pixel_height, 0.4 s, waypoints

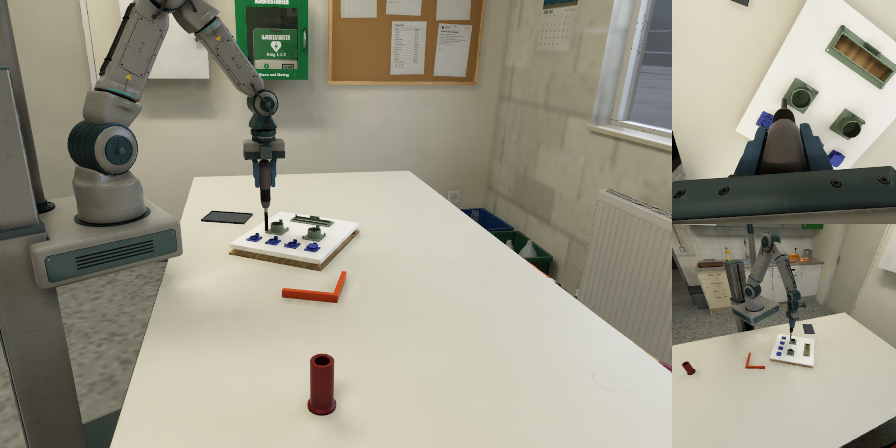R -195 384 1384, 0 100 1, 97 0 26, 34. Base. Camera 569, 1 34 94, 100 -2 0

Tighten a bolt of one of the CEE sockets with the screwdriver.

R264182186500500499490 B500500500
